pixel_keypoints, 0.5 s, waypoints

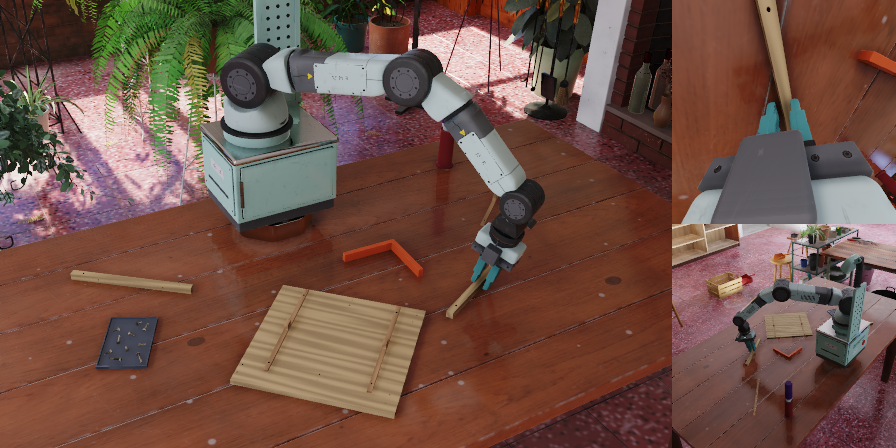R 316 118 1770, -23 73 64, -79 -53 32, 20. Camera 1068, 2 -84 -54

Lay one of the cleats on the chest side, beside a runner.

R659502506658576499639563503
